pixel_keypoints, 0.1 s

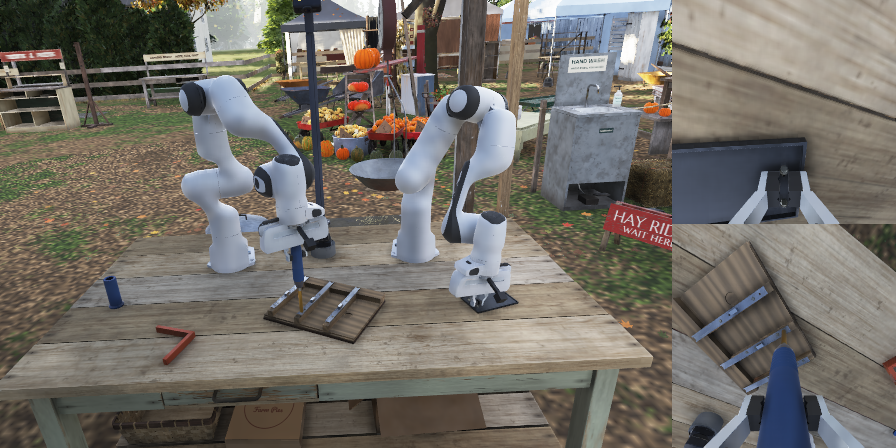R -113 88 1298, 5 92 38, -86 24 -46, 32. L 438 242 1406, -6 94 33, -94 6 -34, 7. Camera 798, -5 -92 -38

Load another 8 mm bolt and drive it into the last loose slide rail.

R456487501463544495457547507 L647562501637614502642614500
